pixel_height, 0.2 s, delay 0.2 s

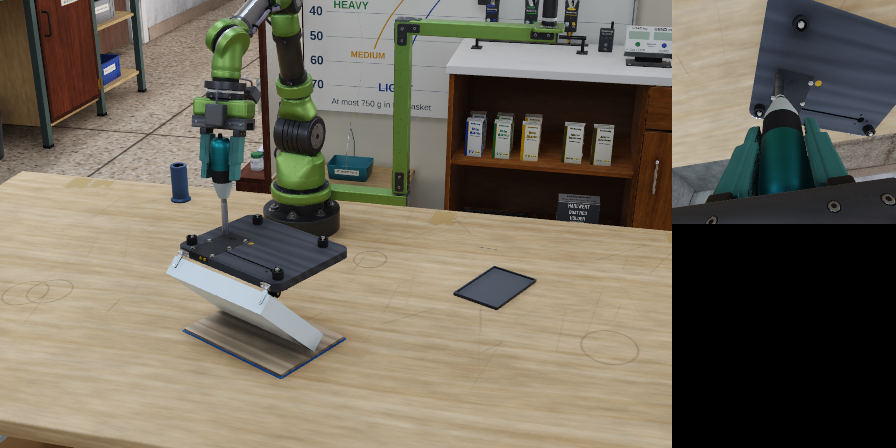R -199 552 1486, -8 96 -26, 96 1 -27, 39. Camera 840, 0 40 92, 100 1 0

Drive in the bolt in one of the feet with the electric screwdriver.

R219166296500500499490
